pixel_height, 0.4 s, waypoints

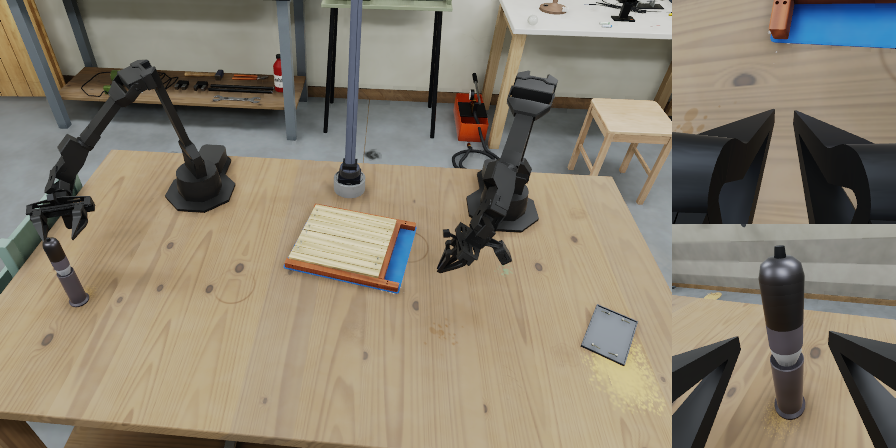R -666 840 895, 24 26 -94, -97 0 -25, 60. L 265 930 881, -50 86 -13, 17 24 96, 13. Camera 1005, 0 66 75, 100 0 0

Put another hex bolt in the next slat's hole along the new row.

R058237165 L501295053484509450501
